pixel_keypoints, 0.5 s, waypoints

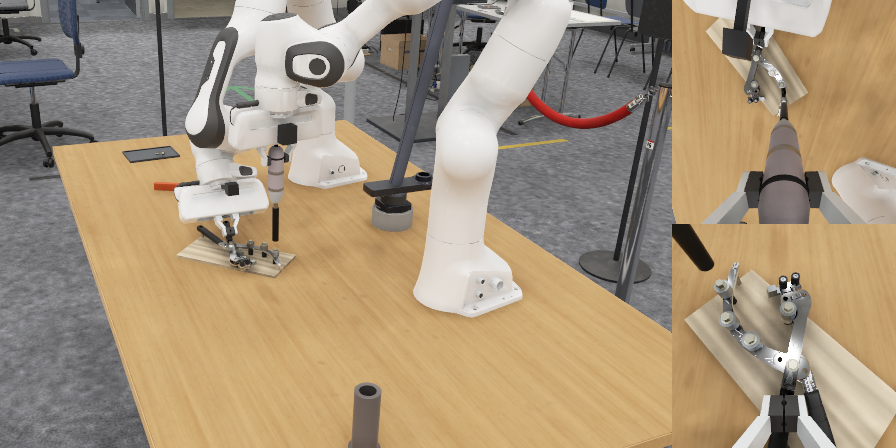R -238 15 1711, 24 94 -23, -91 14 -39, 1. L -121 -134 1557, -5 90 42, 83 -20 53, 32. Camera 1522, 4 -91 -41

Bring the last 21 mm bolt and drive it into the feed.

R382410494399483495387485494 L441250477444338472436340483
